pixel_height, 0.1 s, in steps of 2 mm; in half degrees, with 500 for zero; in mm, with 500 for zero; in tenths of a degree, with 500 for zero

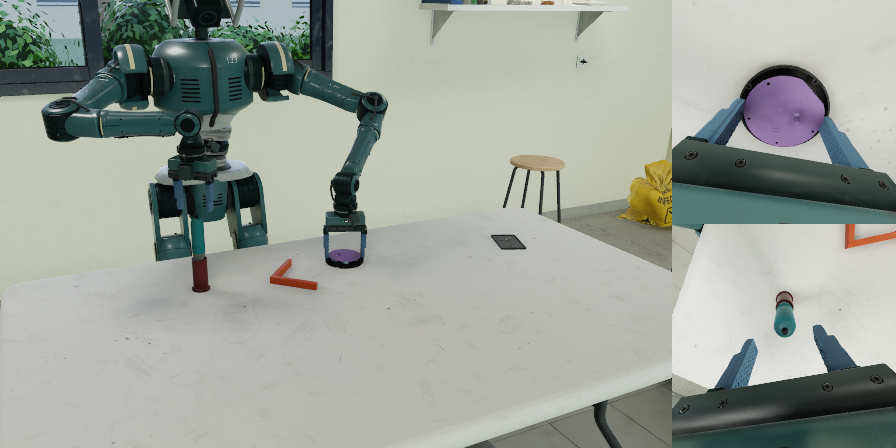R -346 501 1507, 0 100 0, 97 0 -26, 70. L 35 704 1703, 0 100 1, -100 0 -7, 93. Base. Camera 1491, 0 34 94, 100 -1 0

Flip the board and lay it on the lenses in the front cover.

R194204495 L344252393500500500514
